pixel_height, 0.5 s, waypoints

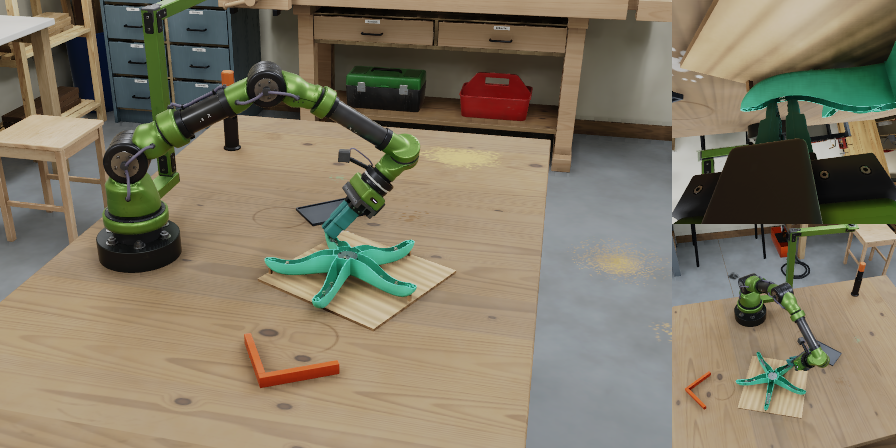R -14 757 1540, -68 71 -18, 25 0 -97, 10. Camera 809, 0 44 90, 100 1 0

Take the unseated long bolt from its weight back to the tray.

R330231046
